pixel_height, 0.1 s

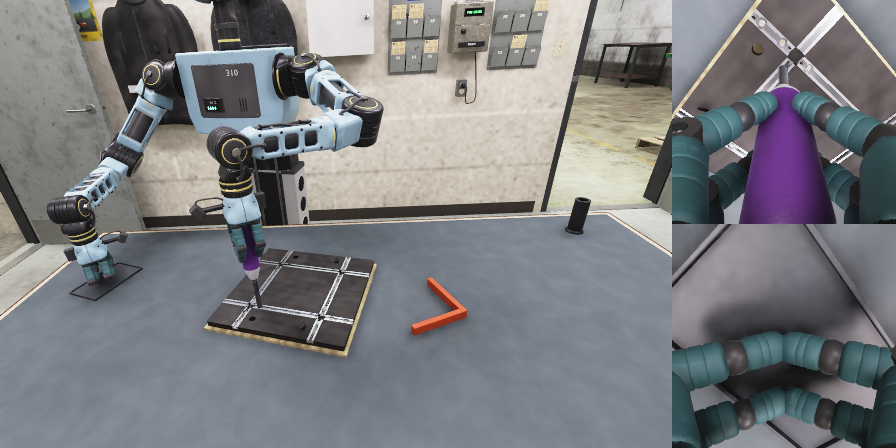R -653 552 784, 5 100 3, 49 0 -87, 0, tips 19 -6 108, 19 5 107, -19 5 107, -19 -5 107. L -200 381 626, 0 100 0, -44 0 90, 8, tips 19 13 130, 19 -12 129, -19 -10 129, -19 11 129. Base. Camera 548, -2 46 89, 100 5 0

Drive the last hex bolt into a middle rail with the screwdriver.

R106280000t500506496i500491493m500491493r500508494 L248253163500500500492t498489496i504519490m504516492r504482491 B500500500
